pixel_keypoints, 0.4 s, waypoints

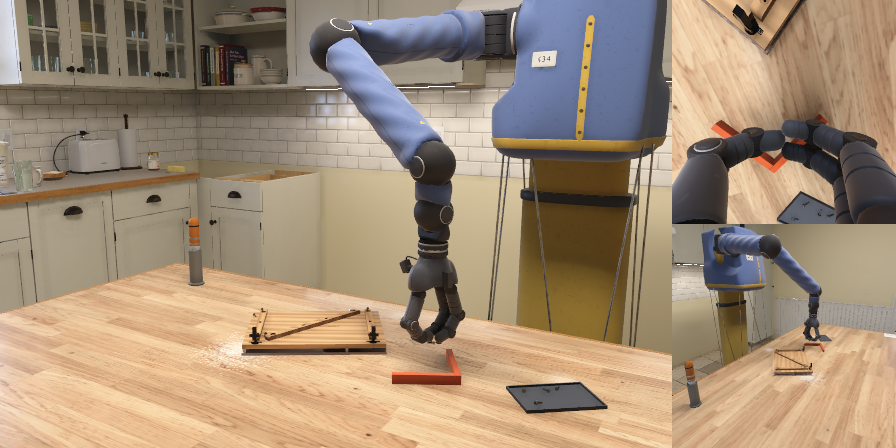R 194 236 1235, 1 98 18, 81 -12 57, 0, tips 0 -10 158, 15 6 159, -15 8 160. Base. Camera 523, 0 -98 -19

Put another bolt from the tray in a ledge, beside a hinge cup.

R575576527573661524575657529t500501500i500500500m500498499 B500500500
